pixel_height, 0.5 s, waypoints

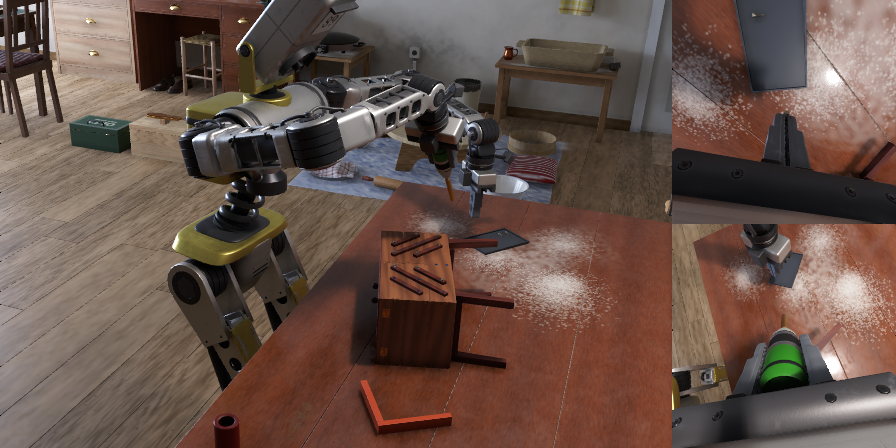R 238 558 1572, 29 81 50, 86 1 -51, 37. L 364 778 1804, 0 100 0, 21 0 -98, 2. Base. Camera 885, 1 41 91, 100 -2 0

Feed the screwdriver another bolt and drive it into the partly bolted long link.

R442158326500500500463 L470205129500573500498
